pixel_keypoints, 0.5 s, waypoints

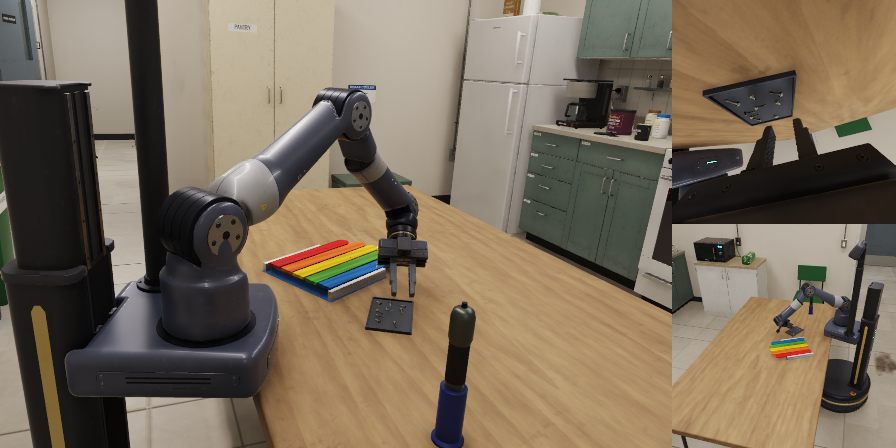R 148 147 1109, -6 83 -56, 100 5 -2, 28. Base. Camera 522, 4 -95 -30

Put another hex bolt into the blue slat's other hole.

R564540505555607504576609504 B500500500
